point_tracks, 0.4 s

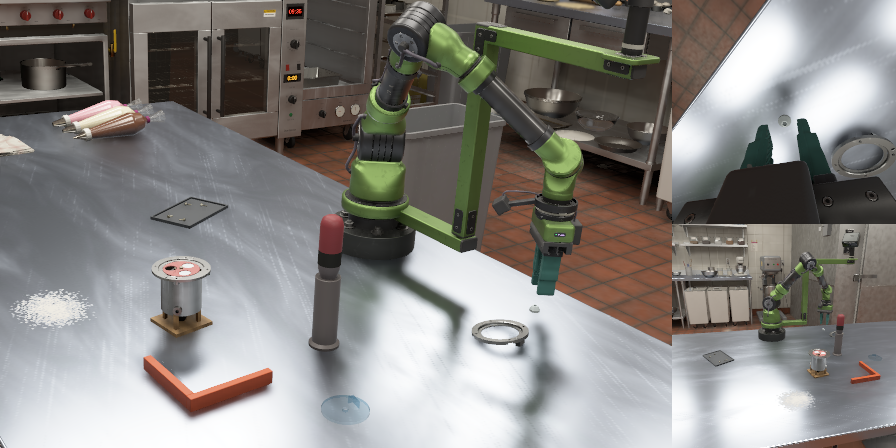R 352 100 1477, -6 93 36, 1 36 -93, 30. Camera 657, 6 -93 -36
0: (552.8, 216.0, 1.433)
1: (538.9, 275.9, 1.500)
2: (545.7, 288.3, 1.453)

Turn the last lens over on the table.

0: (551.7, 217.0, 1.435)
1: (538.1, 277.4, 1.499)
2: (544.3, 288.6, 1.457)
